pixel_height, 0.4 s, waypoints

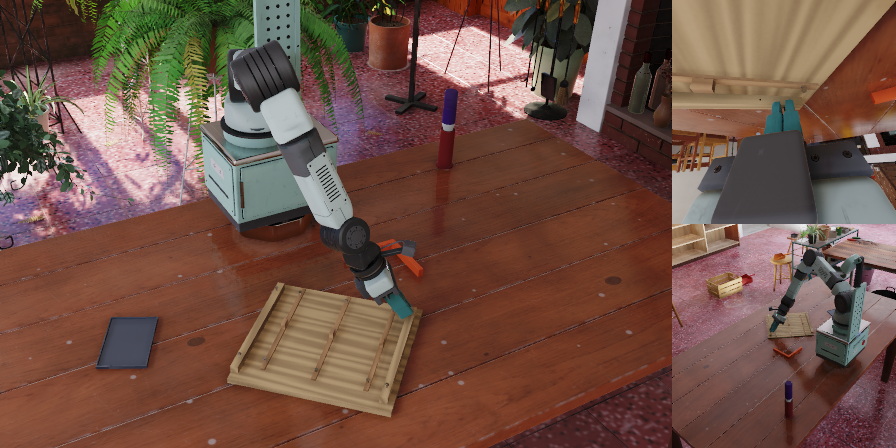R 151 1026 1301, 55 83 6, -12 1 99, 6. Camera 1068, 1 54 84, 100 -2 0

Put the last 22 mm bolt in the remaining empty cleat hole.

R403308040500500500494
